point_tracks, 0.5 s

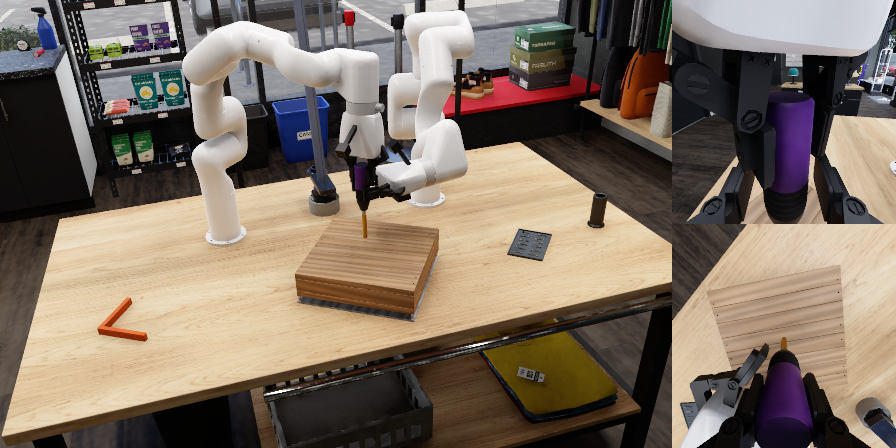R 64 -124 1488, 2 91 42, -87 -20 46, 36. L 73 -87 1510, -90 26 -34, -42 -42 80, 54. Camera 946, -6 -87 -49
0: (361.5, 123.2, 1.438)
1: (371.8, 173.6, 1.475)
2: (351.2, 169.9, 1.501)
10: (407.2, 176.0, 1.551)
11: (358.0, 182.1, 1.540)
12: (372.0, 193.4, 1.480)

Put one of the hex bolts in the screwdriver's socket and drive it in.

0: (361.4, 122.6, 1.437)
1: (365.1, 171.8, 1.482)
2: (357.7, 170.5, 1.492)
10: (429.2, 170.4, 1.568)
11: (381.1, 178.1, 1.558)
12: (394.9, 188.1, 1.501)
